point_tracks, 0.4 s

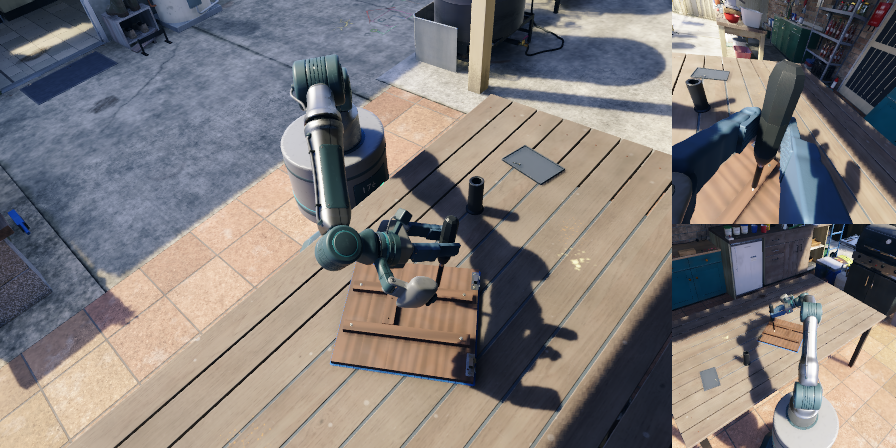R 236 49 1015, 94 1 35, 24 71 -67, 29. Base. Camera 1770, -15 -68 -72
0: (398.2, 247.2, 0.973)
1: (445.6, 238.0, 1.031)
2: (455.1, 255.6, 0.999)
base: (0.000, 0.000, 0.000)

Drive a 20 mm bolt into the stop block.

0: (350.8, 264.6, 0.973)
1: (407.2, 261.9, 1.007)
2: (409.5, 269.5, 0.993)
